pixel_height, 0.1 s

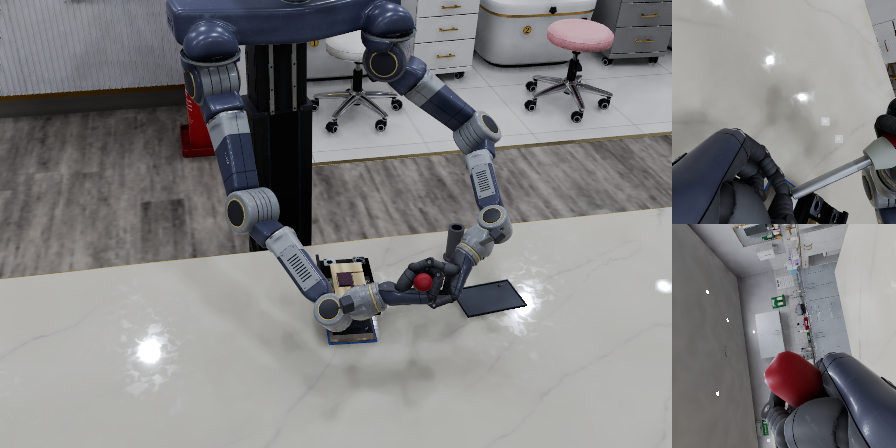R 216 878 1170, 53 -71 46, 83 30 -48, 0, tips 35 62 103, 20 36 71, 6 36 68, -9 32 63, -22 31 60. L 191 1037 1261, -98 3 -22, -17 -75 63, 0, tips 17 -40 106, 19 -52 108, 6 -45 63, -10 -43 57, -22 -42 51. Base. Camera 1149, 1 57 82, 100 -2 0

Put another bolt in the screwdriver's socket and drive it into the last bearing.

R438254272500500500500t499502499i502509484m500509488r498511491l500510488 L414288112t500503500i500497500r500501501l500500500 B500500500
